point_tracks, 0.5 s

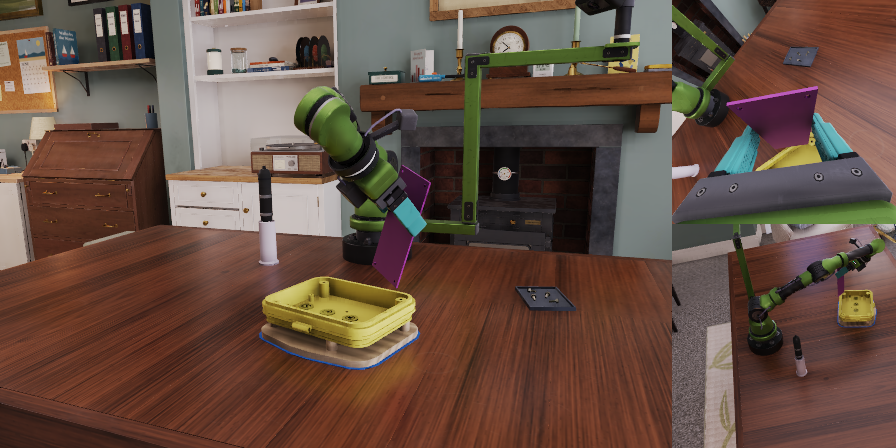R 98 -17 824, 53 55 64, 47 44 -77, 72. Camera 343, -2 -98 -20
0: (359.7, 163.7, 0.746)
1: (382.7, 200.0, 0.859)
2: (416.2, 225.6, 0.788)

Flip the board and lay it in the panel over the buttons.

0: (363.8, 157.5, 0.741)
1: (378.7, 200.4, 0.853)
2: (396.5, 234.5, 0.787)
